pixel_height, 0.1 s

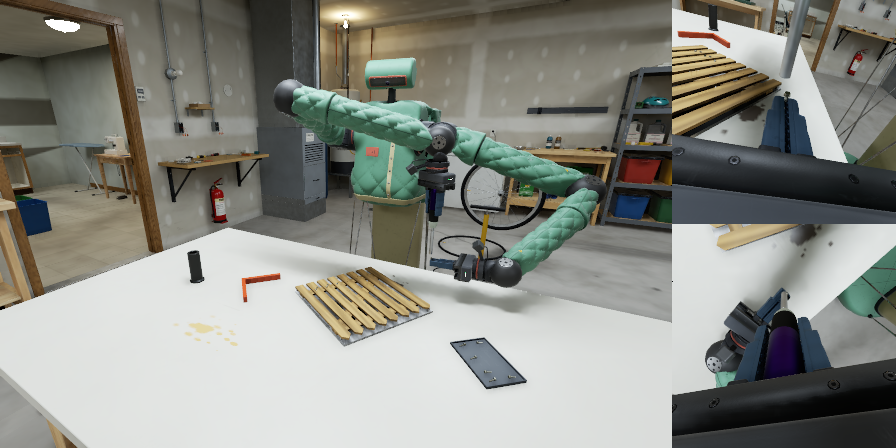R 303 272 977, 1 100 0, -46 1 89, 30. L 320 448 977, -87 6 50, 50 1 87, 2. Base. Camera 539, 0 31 95, 100 0 0

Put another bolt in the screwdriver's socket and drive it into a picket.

R433211261500500500490 L433261091500500500501 B500500500
